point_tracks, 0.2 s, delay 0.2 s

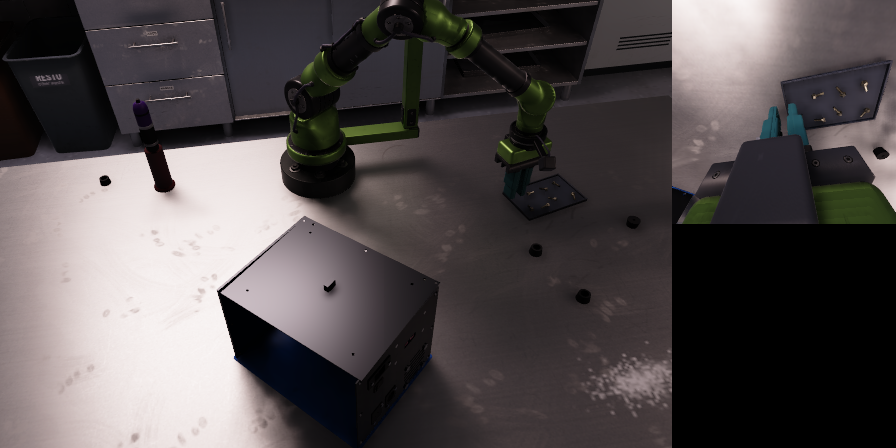R 374 -73 1196, 4 73 69, 93 -28 25, 14. Camera 1587, -4 -72 -69
0: (524.7, 141.0, 1.114)
1: (506.9, 190.5, 1.192)
2: (520.6, 186.1, 1.200)

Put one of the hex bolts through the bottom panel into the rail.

0: (518.4, 121.4, 1.090)
1: (500.0, 172.4, 1.170)
2: (515.5, 169.8, 1.174)
